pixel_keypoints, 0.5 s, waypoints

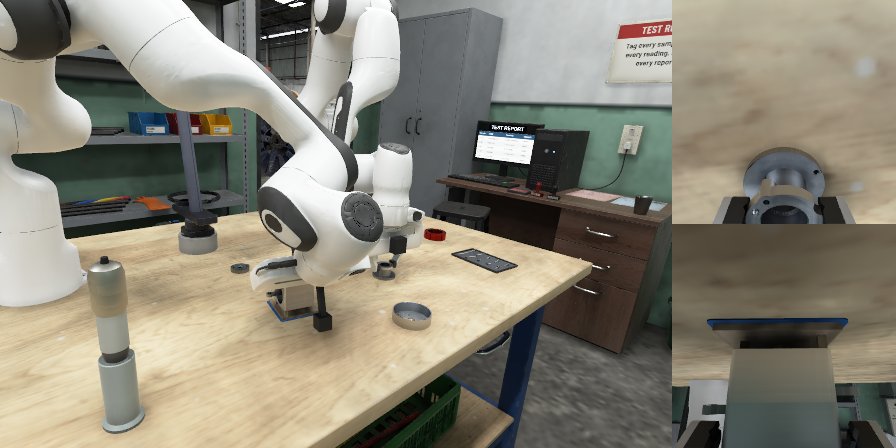R -72 109 751, -39 42 82, -88 8 -46, 78. L 119 98 958, -4 96 28, 85 -11 51, 41. Camera 389, 5 -96 -28

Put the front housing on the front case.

R484547500484574500437586500 L552486499556554496540559502
